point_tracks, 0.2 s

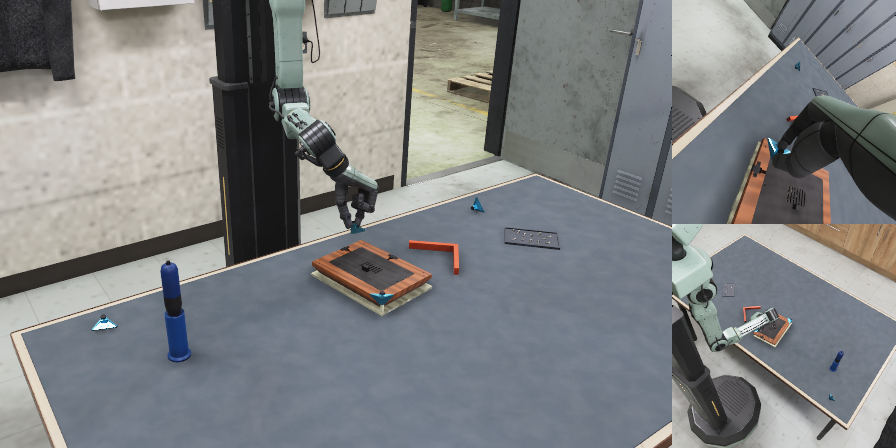R 46 -9 1654, -1 95 32, 83 -17 53, 1, tips 20 41 149, 22 68 150, 8 54 76, -13 52 68. Base. Camera 836, 1 -90 -44
0: (353.8, 174.4, 1.616)
1: (349.7, 220.4, 1.649)
2: (356.4, 219.0, 1.660)
3: (0.020, 0.041, 0.149)
4: (0.022, 0.068, 0.150)
5: (0.008, 0.054, 0.076)
6: (-0.013, 0.052, 0.068)
base: (0.000, 0.000, 0.000)

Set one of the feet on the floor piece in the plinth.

0: (344.4, 178.0, 1.593)
1: (339.4, 223.8, 1.631)
2: (346.4, 222.8, 1.639)
3: (0.020, 0.049, 0.147)
4: (0.022, 0.061, 0.148)
5: (0.008, 0.053, 0.077)
6: (-0.013, 0.051, 0.068)
